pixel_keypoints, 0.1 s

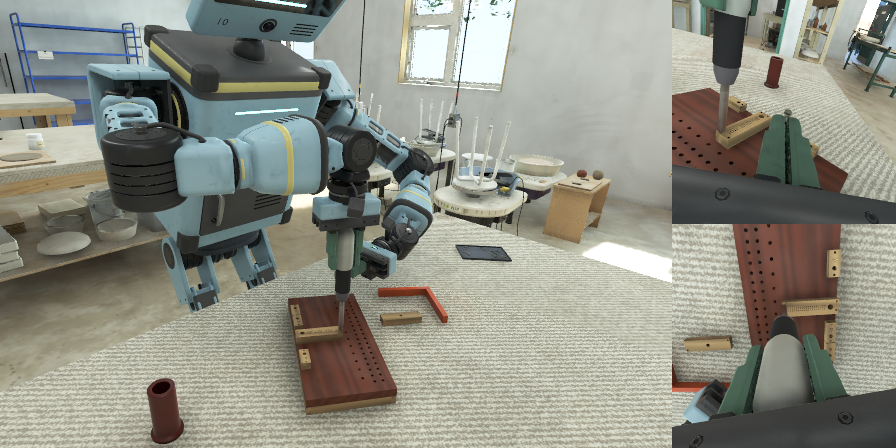R 15 68 754, -3 93 37, -93 10 -35, 35. L 13 109 878, -70 31 -64, -71 -29 64, 2. Base. Camera 1303, 4 -93 -37

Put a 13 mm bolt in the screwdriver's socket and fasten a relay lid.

R510464502511554494501556509 L540544500502573498508576502
